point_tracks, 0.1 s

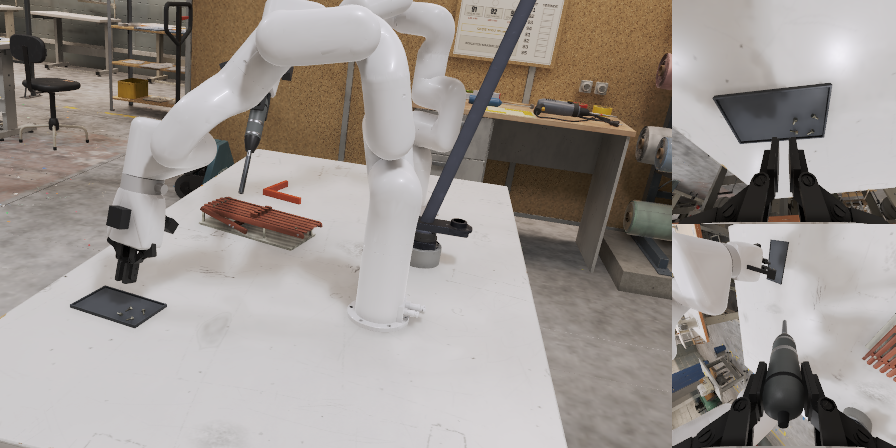R -169 -263 1351, -15 93 -34, 1 35 94, 35. L -390 84 1142, -21 97 13, 88 25 -41, 10. Camera 593, 10 -93 -35
0: (268.6, 59.0, 1.392)
1: (257.0, 97.5, 1.325)
2: (260.3, 110.8, 1.377)
10: (137.6, 205.3, 1.127)
11: (132.6, 270.0, 1.136)
12: (120.8, 265.5, 1.149)

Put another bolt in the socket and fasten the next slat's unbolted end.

0: (268.7, 58.6, 1.392)
1: (257.5, 98.8, 1.332)
2: (259.9, 108.5, 1.369)
10: (138.5, 222.3, 1.120)
11: (130.5, 287.5, 1.123)
12: (118.3, 282.8, 1.134)
